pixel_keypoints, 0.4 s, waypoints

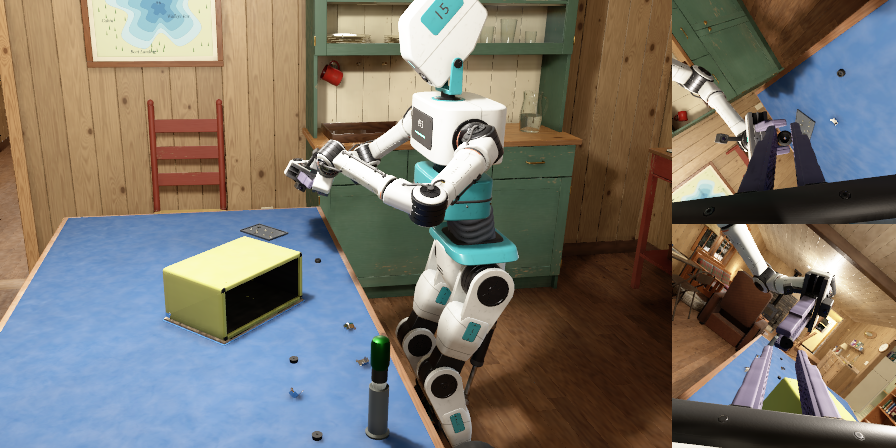R -61 -110 2069, 26 28 -92, -84 -41 -36, 32. L -37 -107 2012, -10 28 96, -31 90 -29, 19. Base. Camera 829, 1 -95 -33

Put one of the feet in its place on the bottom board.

R468428513484447513470435514 L482428475479462475481447475
